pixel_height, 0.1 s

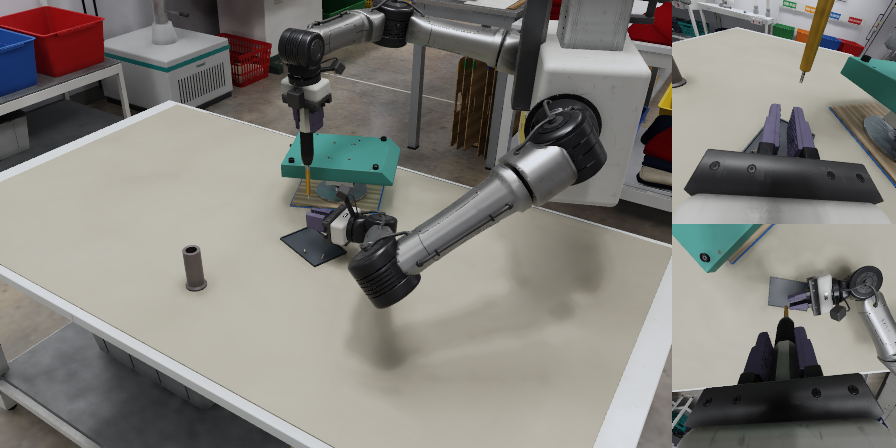R -62 582 1339, 6 99 9, 83 0 -55, 28. L -56 816 1315, -88 7 47, 47 0 88, 12. Base. Camera 899, 0 53 85, 100 1 0

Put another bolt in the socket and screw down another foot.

R304106342500500500472 L313217084
